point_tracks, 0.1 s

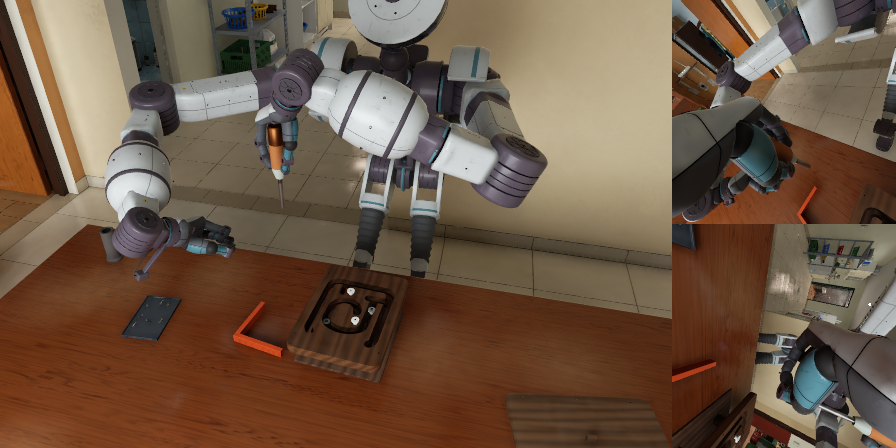R -241 57 1308, 89 33 31, -15 -44 88, 0, tips 25 51 133, 28 67 134, 9 55 82. L -130 -141 1234, -1 86 50, 64 39 -66, 25, tips 20 -32 153, 34 -77 154, 9 -78 154. Base. Camera 971, -2 -83 -56
0: (186.3, 230.4, 1.271)
1: (234.9, 248.5, 1.299)
2: (235.0, 244.5, 1.317)
3: (0.025, 0.051, 0.133)
4: (0.028, 0.067, 0.134)
5: (0.009, 0.055, 0.082)
10: (275.3, 110.1, 1.173)
11: (283.3, 164.4, 1.219)
12: (272.2, 158.1, 1.248)
13: (0.020, -0.032, 0.153)
14: (0.034, -0.077, 0.154)
15: (0.009, -0.078, 0.154)
base: (0.000, 0.000, 0.000)

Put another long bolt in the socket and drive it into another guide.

0: (197.1, 227.0, 1.282)
1: (247.1, 239.5, 1.301)
2: (247.4, 235.1, 1.318)
3: (0.025, 0.052, 0.132)
4: (0.028, 0.065, 0.133)
10: (275.2, 109.2, 1.172)
11: (281.3, 162.5, 1.222)
12: (274.0, 158.4, 1.242)
13: (0.021, -0.059, 0.145)
14: (0.032, -0.065, 0.150)
15: (0.008, -0.065, 0.148)
